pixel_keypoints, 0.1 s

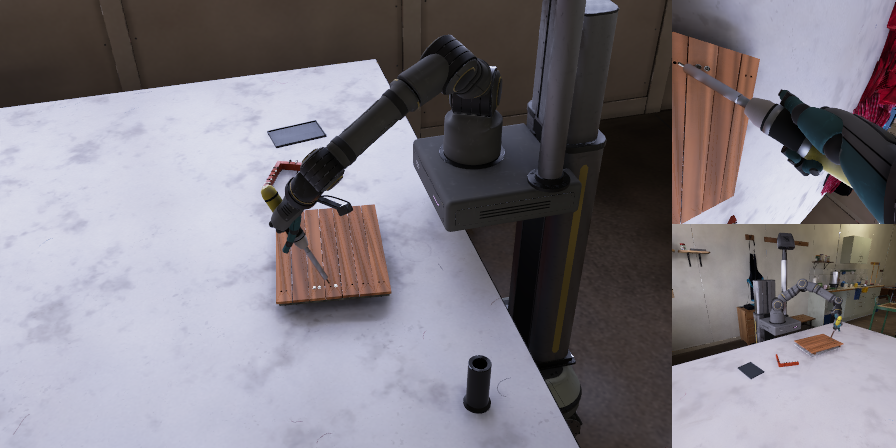R -95 -6 1506, 1 8 100, -77 63 -4, 0, tips 57 80 65, 17 26 65, 4 23 53. Base. Camera 1802, -6 -80 -59

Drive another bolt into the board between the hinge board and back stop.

R448488501457491501449500501t498501501i500499493m500503496
